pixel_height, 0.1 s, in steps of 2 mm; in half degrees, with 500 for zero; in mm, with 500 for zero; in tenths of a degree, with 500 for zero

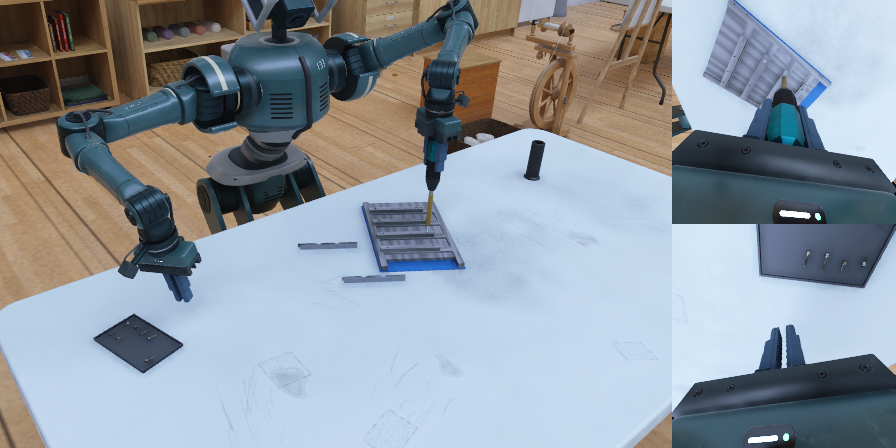R -281 742 987, 19 98 10, -93 15 32, 8. L 243 602 1325, 1 100 0, 48 -1 -88, 33. Base. Camera 1575, 1 50 86, 100 -3 0

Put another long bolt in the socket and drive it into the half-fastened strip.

R171301414498517509501 L433161487500500500467 B500500500
